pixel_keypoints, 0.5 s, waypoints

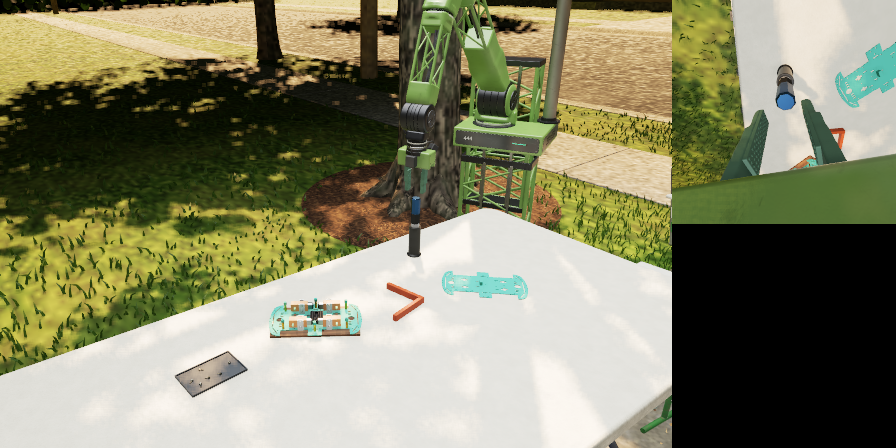R 258 -108 1807, 2 91 42, 82 22 -53, 44. Base. Camera 1641, -2 -91 -41

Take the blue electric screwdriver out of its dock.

R579435521570482521586490519
